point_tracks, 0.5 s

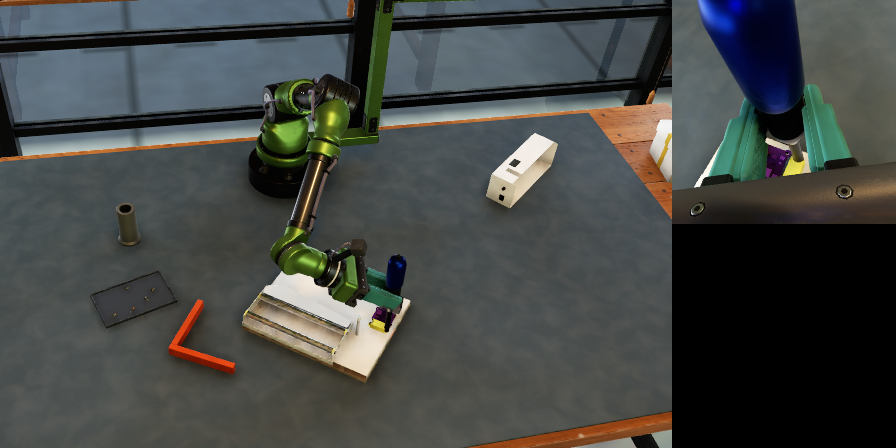R 105 131 1516, 85 35 39, 6 68 -73, 30. Camera 1243, 7 -73 -68
0: (336.7, 271.7, 1.469)
1: (389.3, 283.1, 1.535)
2: (392.3, 302.6, 1.498)

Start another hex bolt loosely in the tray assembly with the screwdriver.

0: (337.5, 268.7, 1.463)
1: (390.4, 282.1, 1.525)
2: (392.7, 297.7, 1.497)
